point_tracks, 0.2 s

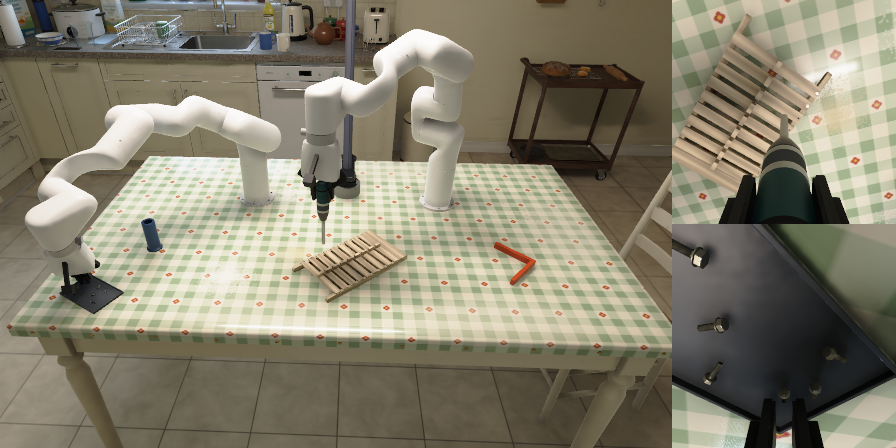R -712 145 1295, -8 60 80, -97 13 -20, 10. L -36 -87 1235, 0 82 57, -95 -17 25, 34. Camera 891, 1 -82 -57
0: (65.6, 250.9, 1.199)
1: (87.8, 273.6, 1.298)
2: (76.2, 275.2, 1.292)
10: (320.6, 149.6, 1.167)
11: (312.0, 188.9, 1.242)
12: (331.1, 192.1, 1.228)

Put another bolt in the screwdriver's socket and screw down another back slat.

0: (65.9, 251.6, 1.200)
1: (87.9, 274.1, 1.299)
2: (76.4, 275.8, 1.293)
10: (320.6, 149.2, 1.166)
11: (317.9, 189.6, 1.237)
12: (325.0, 190.7, 1.232)
